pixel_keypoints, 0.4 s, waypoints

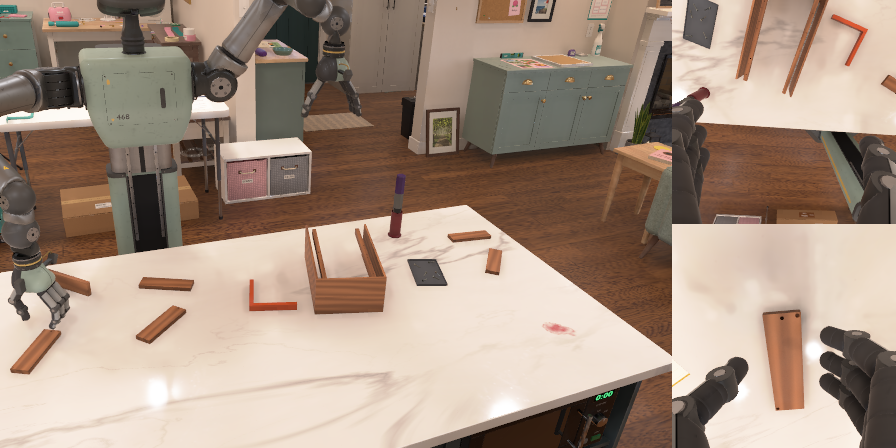R -720 224 1422, -3 89 45, 100 7 -6, 61, tips 0 -40 145, 23 39 147, 0 39 147, -23 39 147. L -14 -314 1603, -6 89 46, -92 13 -36, 126, tips 0 76 145, 23 -74 147, 0 -74 147, -23 -74 147. Base. Camera 1729, 5 -89 -46

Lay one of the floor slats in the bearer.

R197584504190644504225648503t500500500i500500500m500500500r500500500 L496263500 B500500500
